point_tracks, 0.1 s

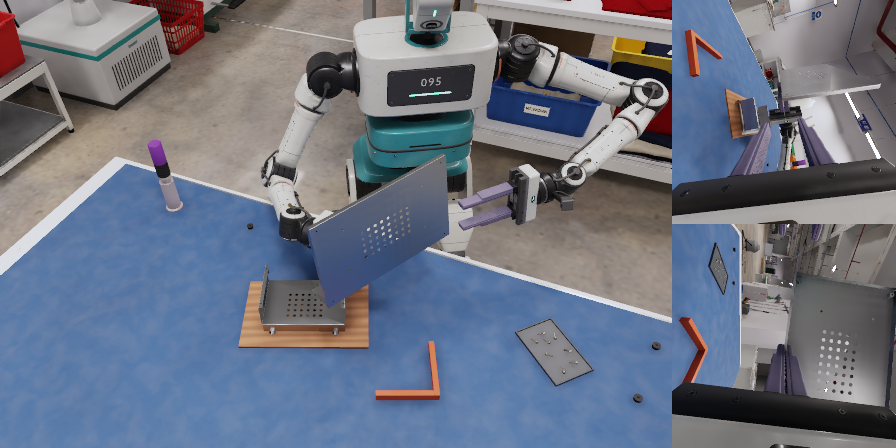R 102 79 1188, 78 30 -55, -16 -76 -63, 0. L 283 -21 1267, -94 31 -16, -14 -76 -64, 48. Base. Camera 1111, -5 -71 -70
0: (338.9, 242.8, 1.254)
1: (385.2, 265.1, 1.194)
2: (384.2, 258.0, 1.182)
10: (513.2, 196.7, 1.287)
11: (464.7, 201.3, 1.246)
12: (464.5, 225.1, 1.289)
base: (0.000, 0.000, 0.000)

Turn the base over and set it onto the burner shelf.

0: (339.0, 242.6, 1.254)
1: (385.3, 264.6, 1.194)
2: (384.3, 257.6, 1.181)
10: (504.0, 198.8, 1.285)
11: (454.8, 208.9, 1.254)
12: (455.2, 222.3, 1.278)
